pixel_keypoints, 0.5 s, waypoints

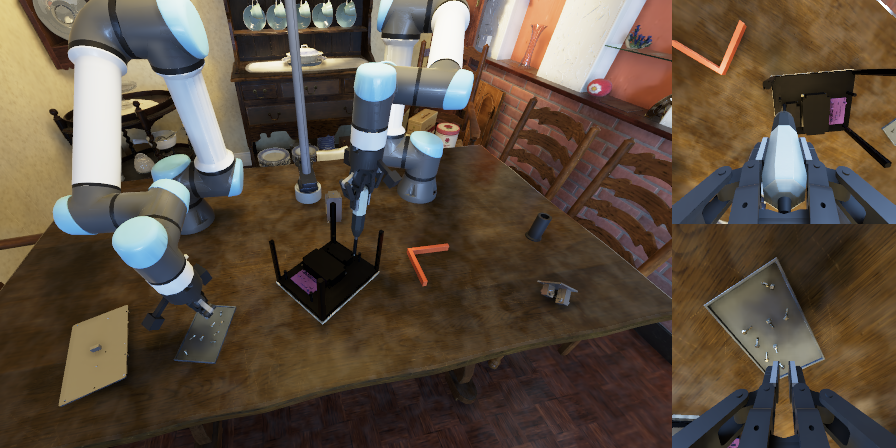R -313 202 713, 4 64 77, -84 -40 37, 10. L 61 -62 744, -5 75 66, -75 41 -52, 32. Camera 1446, 0 -76 -66

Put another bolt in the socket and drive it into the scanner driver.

R349590512371639496359636488 L529395499517465502530456496
